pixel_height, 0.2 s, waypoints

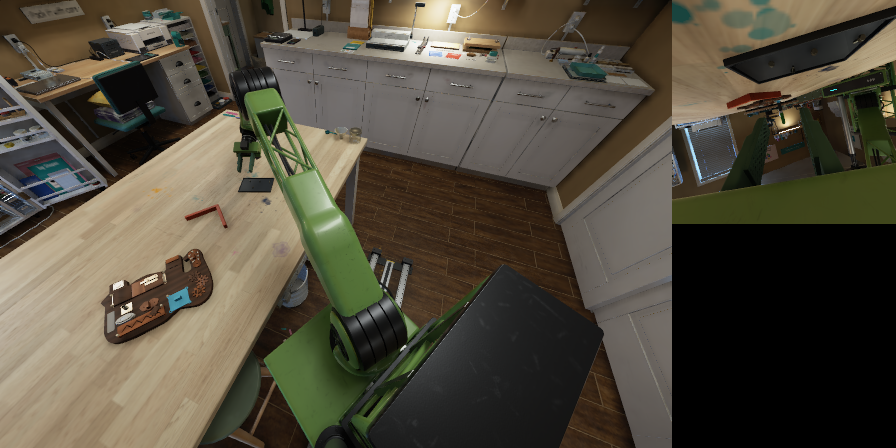R -407 639 815, 0 38 -93, 100 0 0, 40. Base. Camera 710, 0 78 63, 100 0 0

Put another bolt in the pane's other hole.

R245173055500500500472
